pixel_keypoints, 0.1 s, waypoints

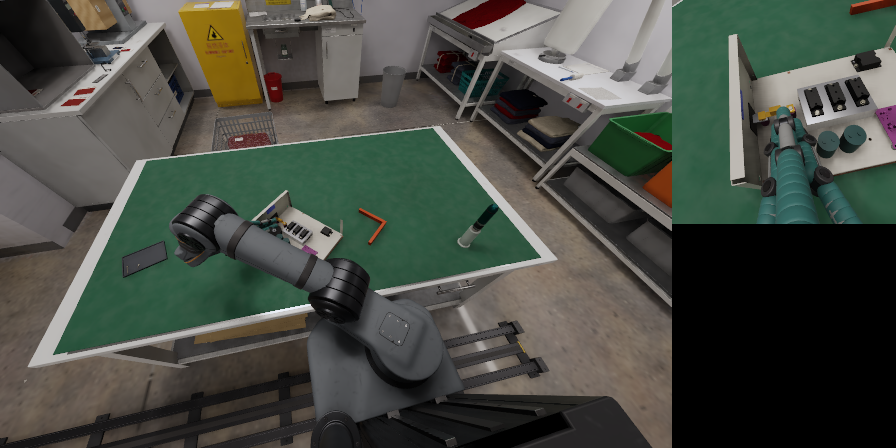R -243 -2 861, 47 -24 85, 87 -4 -50, 9. Base. Camera 773, 0 -60 -80

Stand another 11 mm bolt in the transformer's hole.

R411514507434499500438499506 B500501500
